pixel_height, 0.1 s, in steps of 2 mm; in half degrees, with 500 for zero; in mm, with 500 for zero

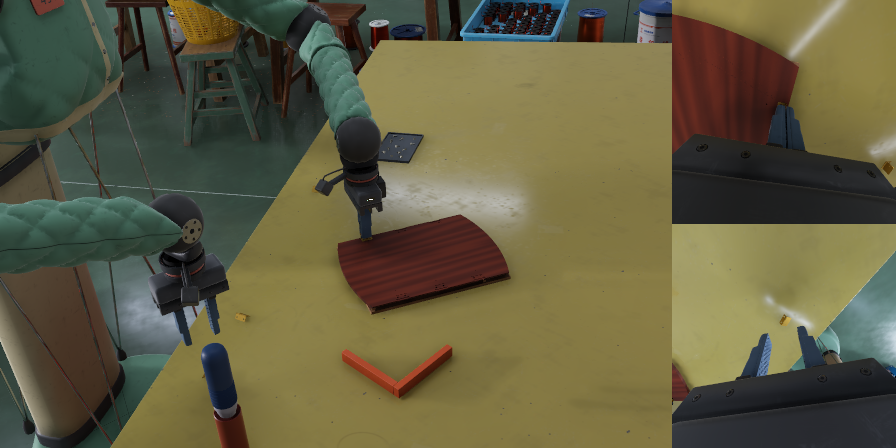R -291 788 948, 0 100 0, -87 1 -49, 38. L -17 862 1319, 0 100 0, -27 0 96, 0. Camera 1655, -5 54 84, 100 9 0

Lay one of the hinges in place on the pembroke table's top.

R199330433 L365230396500500500501
